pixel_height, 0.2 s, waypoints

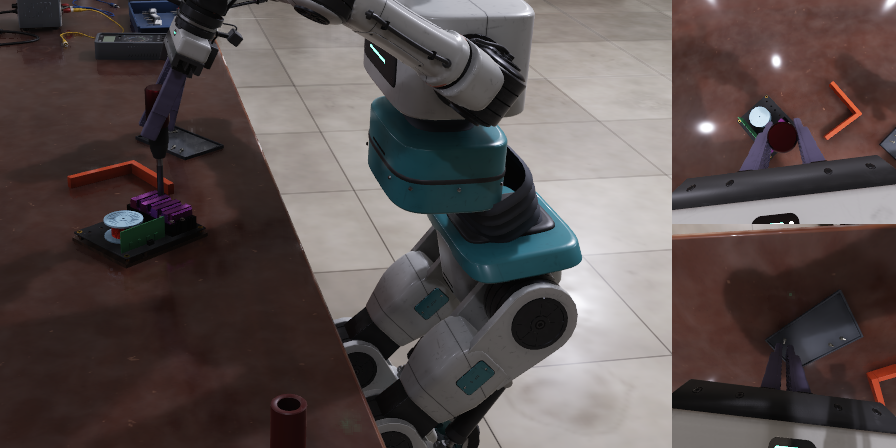R -299 731 2030, -25 97 -1, 4 0 -100, 8. L -268 592 1621, -42 90 -9, -22 0 98, 37. Base. Camera 758, 2 42 91, 100 -4 0

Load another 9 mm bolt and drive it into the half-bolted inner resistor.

R168124020499501503501 L149124167500500500488
